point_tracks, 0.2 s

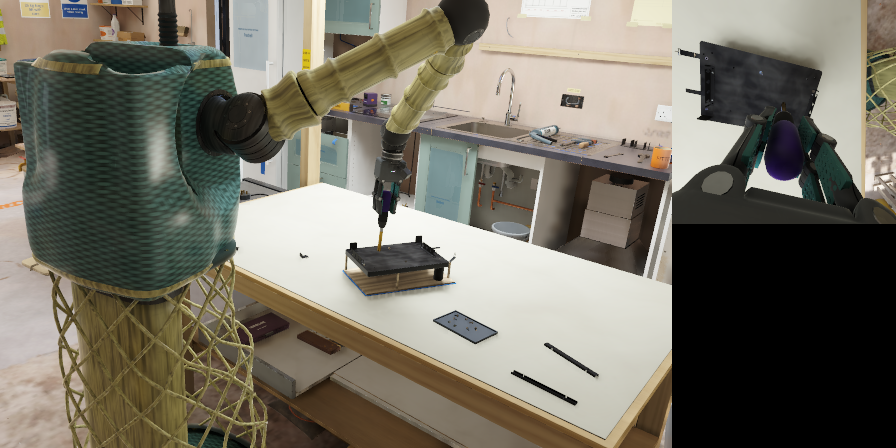R 147 -55 1806, -11 93 36, -95 1 -31, 32. Base. Camera 800, 4 -94 -34
0: (389.2, 167.0, 1.763)
1: (391.5, 205.0, 1.814)
2: (375.5, 205.0, 1.798)
base: (0.000, 0.000, 0.000)

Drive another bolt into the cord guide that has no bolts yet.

0: (400.0, 164.5, 1.790)
1: (396.2, 201.8, 1.838)
2: (389.8, 201.3, 1.834)
